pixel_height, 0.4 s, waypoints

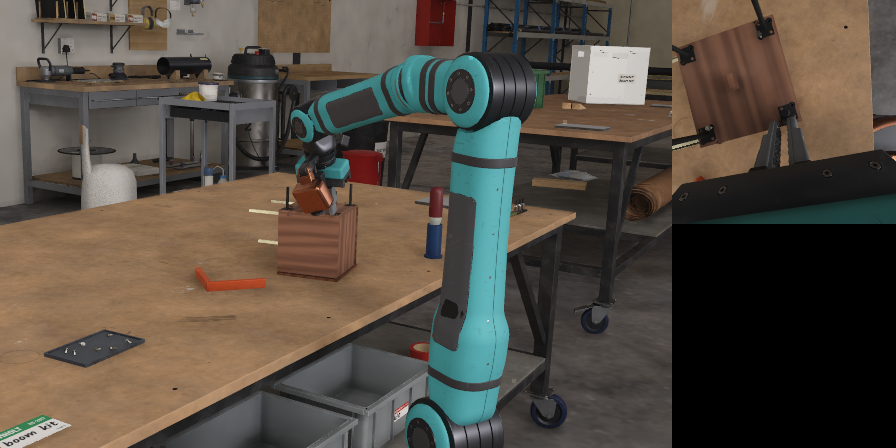R -4 385 1949, 15 92 37, 93 0 -38, 10. Base. Camera 555, 1 21 98, 100 -3 0

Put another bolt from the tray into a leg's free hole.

R327198192500500499500 B500500500
